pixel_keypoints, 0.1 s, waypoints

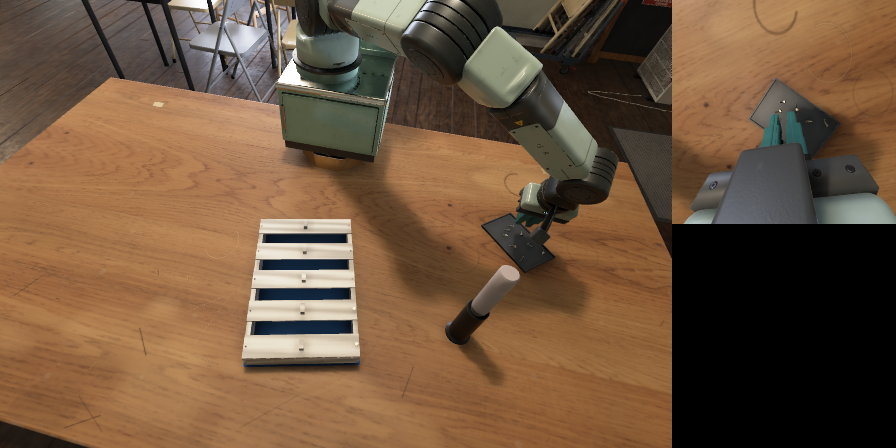R 429 -12 763, 9 30 95, 94 28 -18, 11. Camera 651, 4 -61 -79

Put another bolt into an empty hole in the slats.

R721466515686487514700492515
